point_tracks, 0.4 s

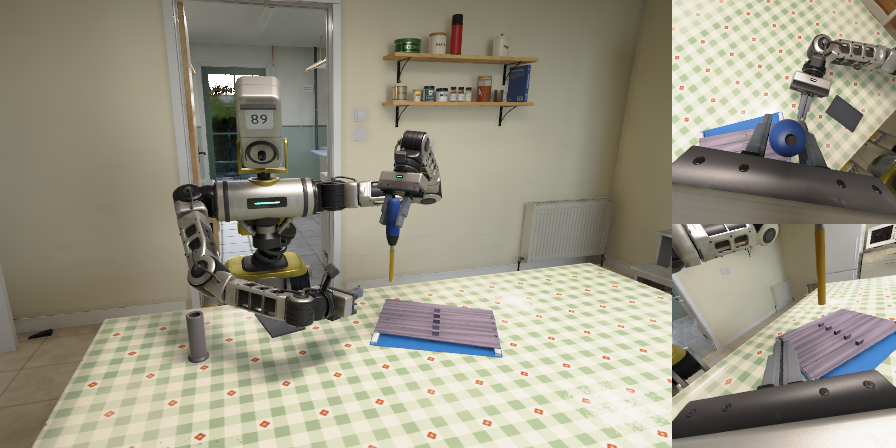R 53 175 1042, 63 -5 78, 78 14 -62, 2. L 135 -8 990, -30 94 -18, -80 -15 58, 33. Base. Camera 554, 0 -97 -25
0: (325.5, 301.1, 0.949)
1: (352.4, 290.7, 1.049)
2: (359.3, 292.8, 1.035)
10: (404.1, 174.6, 1.012)
11: (381.1, 218.3, 1.006)
12: (400.5, 221.5, 0.974)
base: (0.000, 0.000, 0.000)

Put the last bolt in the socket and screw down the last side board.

0: (326.8, 302.2, 0.949)
1: (354.4, 291.1, 1.047)
2: (360.7, 293.2, 1.035)
10: (376.1, 169.6, 1.013)
11: (357.6, 213.9, 1.000)
12: (364.2, 215.1, 0.987)
